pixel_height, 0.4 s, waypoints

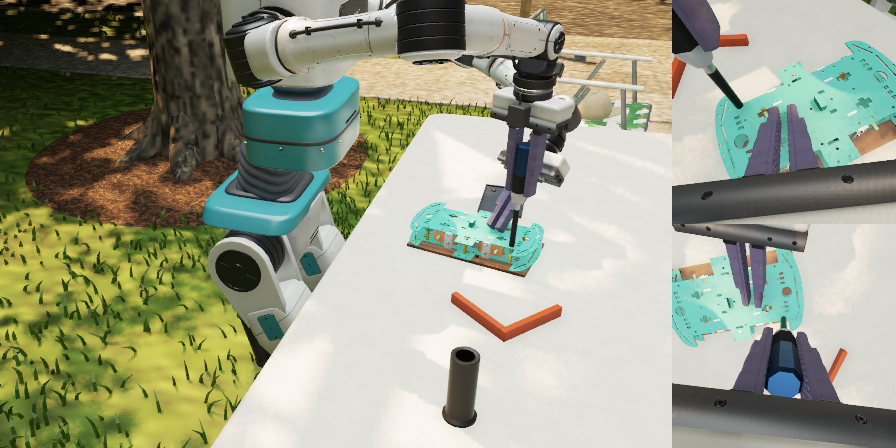R 326 486 1051, 1 100 1, 66 0 -75, 28. L 309 595 1113, -53 70 -47, -66 1 75, 9. Base. Camera 658, -1 47 88, 100 1 0

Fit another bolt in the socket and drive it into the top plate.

R522168206500500500490 L497216076507492503501 B500500500
